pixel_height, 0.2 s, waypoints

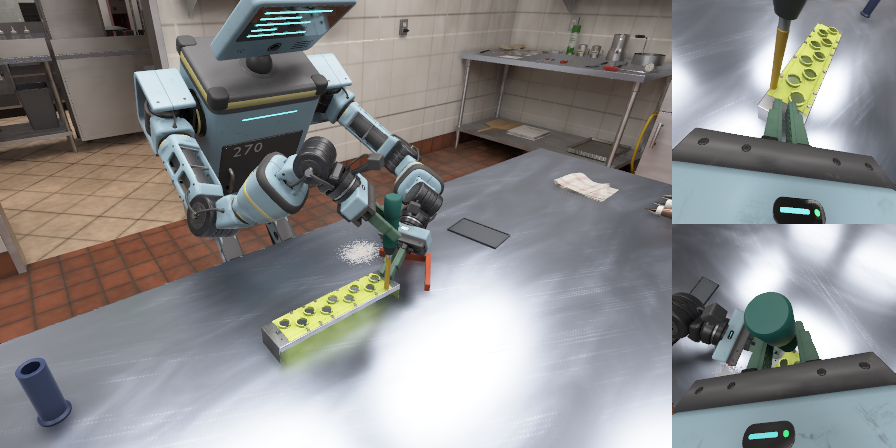R 114 408 693, 73 68 -5, -6 -1 -100, 29. L 117 545 739, -47 51 -72, -83 1 55, 7. Base. Camera 601, 0 49 87, 100 0 0

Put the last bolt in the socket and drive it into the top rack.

R392231188501500500471 L387273051501500500501 B500500500
